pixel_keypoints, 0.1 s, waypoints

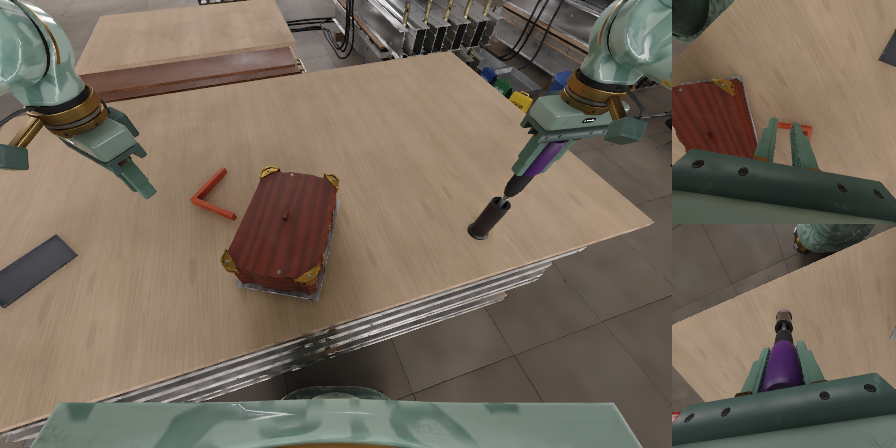R 346 -103 462, 0 56 83, -99 13 -8, 34. L -319 -61 426, 0 56 83, -87 -41 28, 20. Base. Head 0 56. Camera 542, 0 -56 -83

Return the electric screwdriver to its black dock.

R741327521701417516679421519 L244347497297436500313450500 B500499499 E503498
